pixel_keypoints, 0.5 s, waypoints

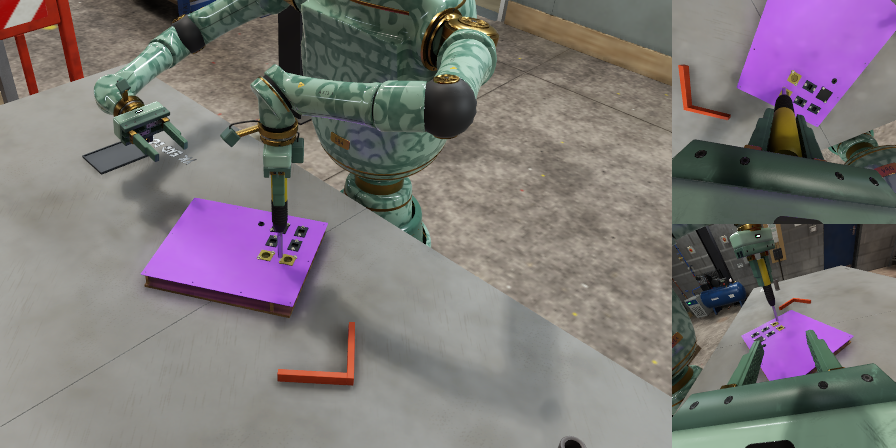R -349 -157 1448, 68 61 -40, -71 42 -57, 60. L -105 -57 1293, -3 78 62, -2 -62 78, 30. Base. Camera 972, 4 -78 -63

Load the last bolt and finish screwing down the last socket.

R300339500349376500316397500 L443376505444449501443468507 B500500500
